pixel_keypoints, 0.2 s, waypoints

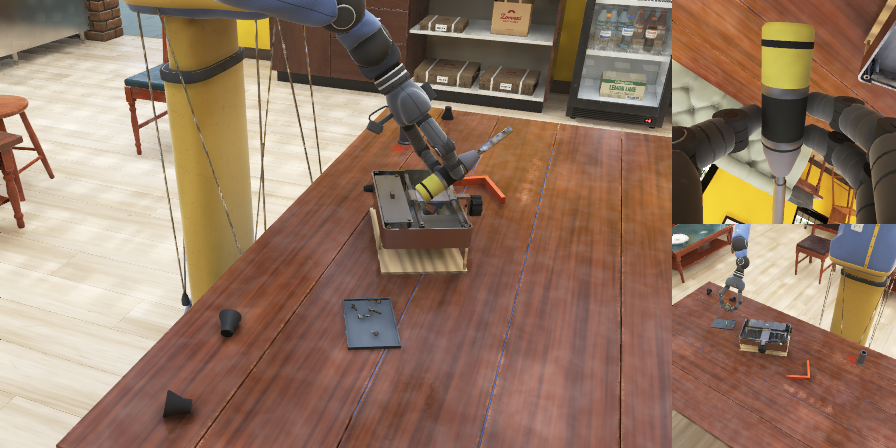R 208 -102 1181, 57 80 19, -10 -17 98, 31, tips 0 -28 176, 15 26 178, -15 26 178. Base. Camera 757, 1 -87 -48

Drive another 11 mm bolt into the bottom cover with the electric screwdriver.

R579339493617425497609426485t500520492i500484495m500484495 B500500500
